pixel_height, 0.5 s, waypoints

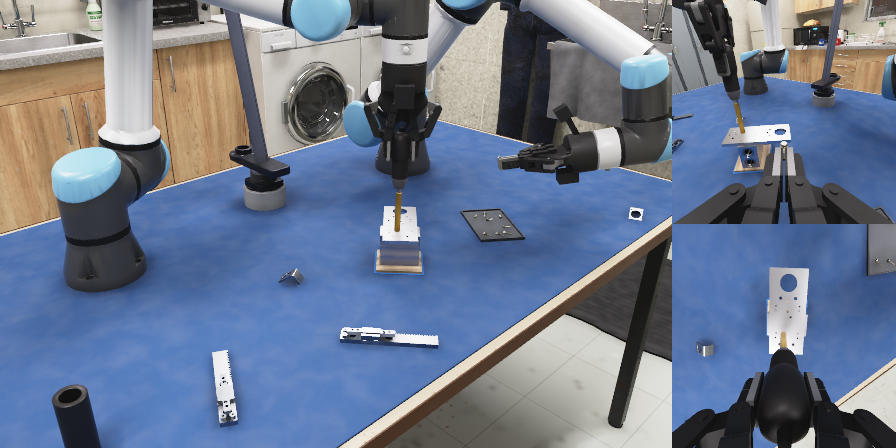R 110 346 1022, 0 100 0, 100 0 -6, 35. L 333 407 1103, -98 18 11, 13 6 99, 2. Camera 592, -1 44 90, 100 1 0

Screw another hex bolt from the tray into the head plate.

R400148242500500500490 L502160188507493504498
